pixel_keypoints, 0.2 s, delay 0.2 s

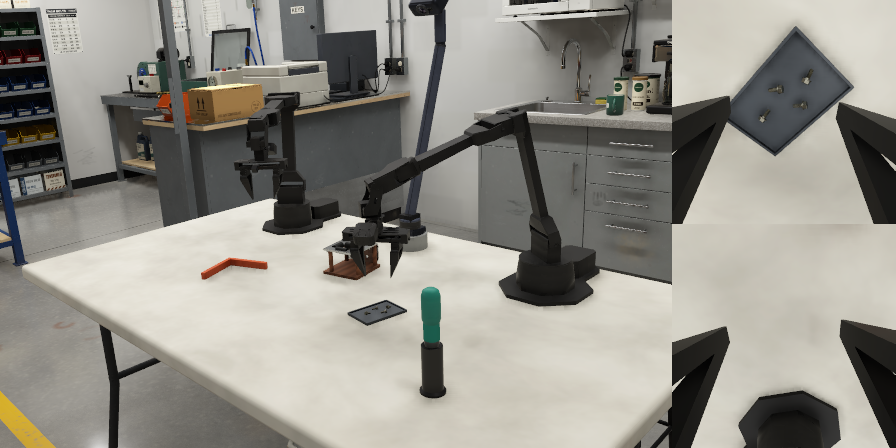R -210 -85 1918, 6 96 27, -99 2 17, 62. L 96 111 1519, 6 96 28, 95 3 -31, 60. Camera 632, -6 -96 -28

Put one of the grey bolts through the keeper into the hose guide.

L533505495550578502530577499
